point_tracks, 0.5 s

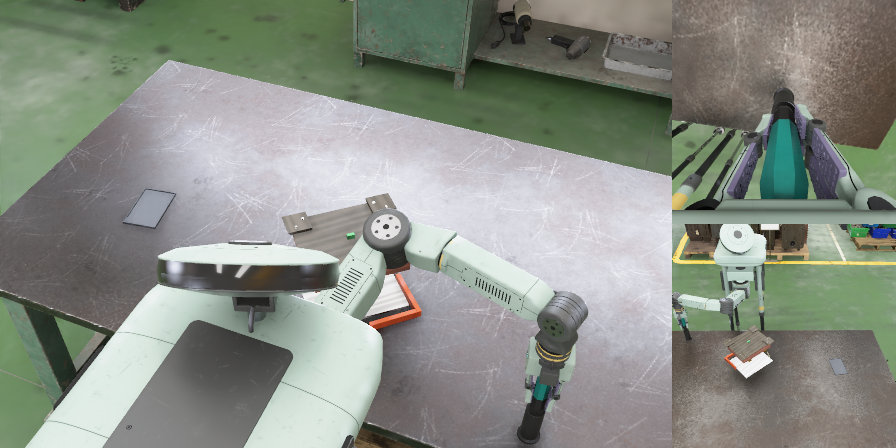R 405 342 1531, 2 73 69, 97 15 -18, 27. Base. Camera 1448, -1 -73 -69
0: (549.3, 358.1, 1.449)
1: (526.8, 392.6, 1.535)
2: (550.7, 397.0, 1.527)
base: (0.000, 0.000, 0.000)

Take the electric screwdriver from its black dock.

0: (549.2, 358.1, 1.449)
1: (533.5, 393.8, 1.533)
2: (543.7, 395.7, 1.530)
